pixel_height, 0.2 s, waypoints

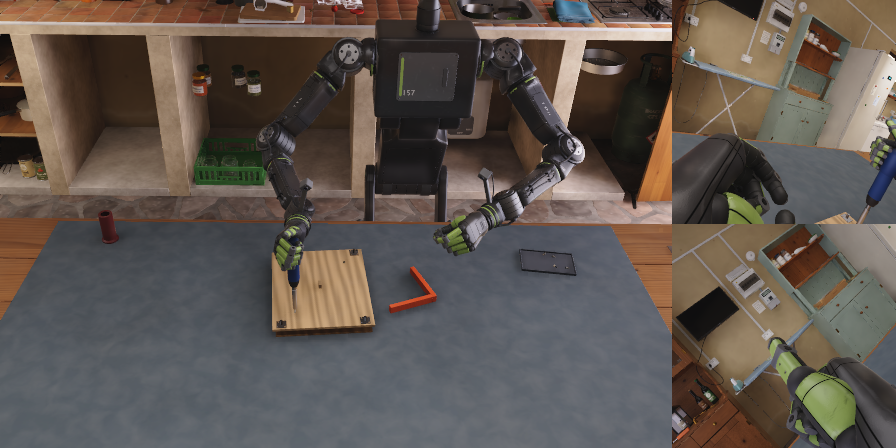R -55 960 1237, 56 8 -82, -80 -19 -57, 0, tips 65 95 80, 22 42 67, 5 42 71, -11 40 72, -29 44 70. L 245 991 1361, -91 41 0, 12 28 95, 0, tips 17 -37 106, 18 -57 108, 6 -43 74, -10 -40 66, -22 -39 59. Base. Camera 1201, 1 57 82, 100 -1 0

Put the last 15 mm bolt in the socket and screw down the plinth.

R306259239500500500500t499500499i500500496m500500496r500500496l500500499 L432238209t500500500i500500500m500500500r500500500l500500500 B500500500
